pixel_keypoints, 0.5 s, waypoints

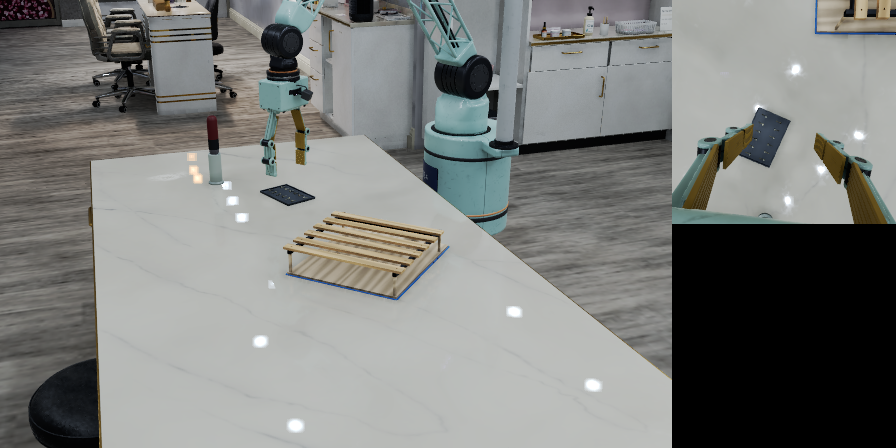R -139 -169 2192, 1 93 37, -59 30 -75, 118. Base. Camera 786, -1 -93 -38

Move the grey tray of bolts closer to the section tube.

R447366536468420529429434542 B500500500
